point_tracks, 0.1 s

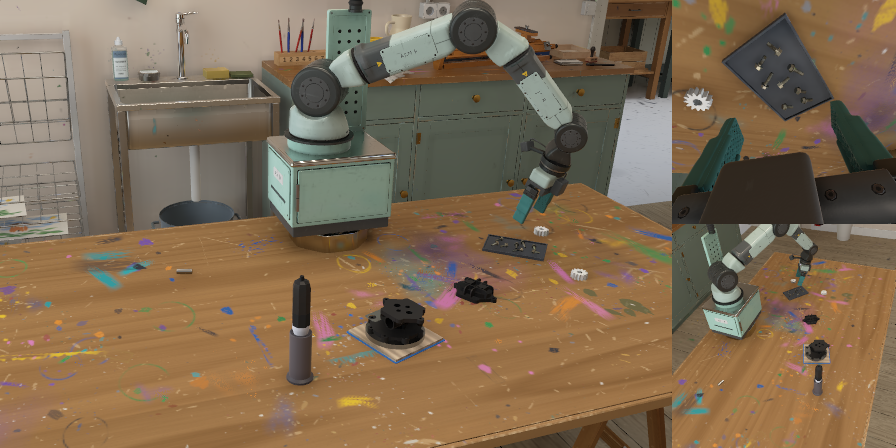R 468 -30 1825, -26 79 56, -68 26 -69, 88. Camera 775, 4 -92 -39
0: (550.4, 169.3, 1.757)
1: (540.5, 204.9, 1.862)
2: (517.8, 216.2, 1.787)

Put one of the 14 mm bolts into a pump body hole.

0: (550.9, 168.3, 1.756)
1: (538.7, 204.2, 1.858)
2: (519.3, 214.6, 1.789)
